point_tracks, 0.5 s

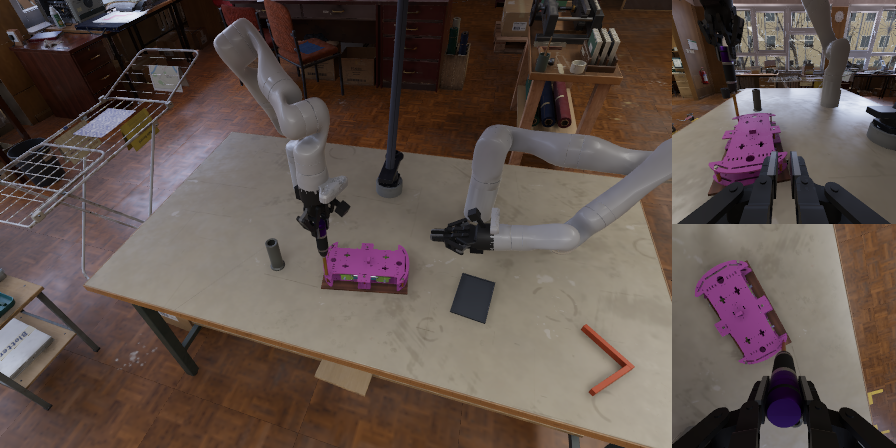R -42 5 1002, 8 72 69, -59 59 -55, 31. L 302 32 1114, -91 -3 42, 33 -68 66, 13. Camera 1712, -8 -72 -69
0: (313.8, 189.2, 0.918)
1: (325.0, 219.2, 1.016)
2: (312.9, 230.8, 0.988)
10: (482.9, 235.7, 1.064)
11: (439.6, 230.2, 1.125)
12: (437.9, 238.0, 1.103)

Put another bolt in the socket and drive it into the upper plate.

0: (313.8, 191.3, 0.924)
1: (323.3, 222.8, 1.016)
2: (315.2, 230.7, 0.997)
